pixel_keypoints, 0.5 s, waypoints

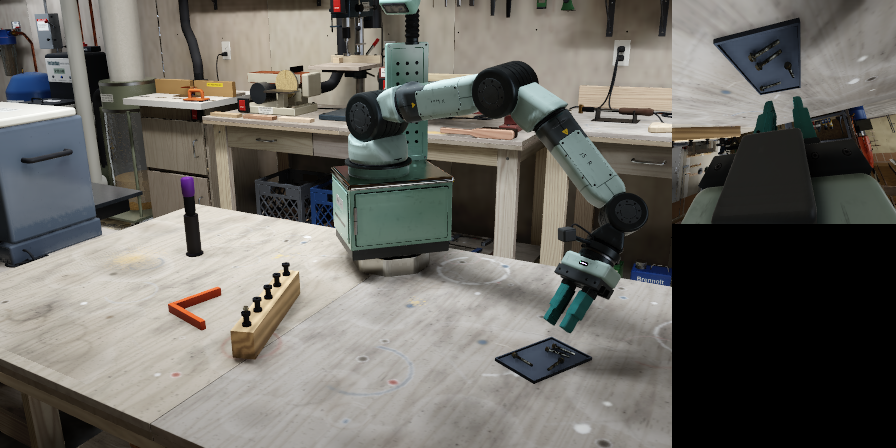R 402 173 1194, -53 85 -6, 50 25 -83, 27. Camera 627, -3 -95 -31

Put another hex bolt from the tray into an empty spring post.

R758580510716659501738672503
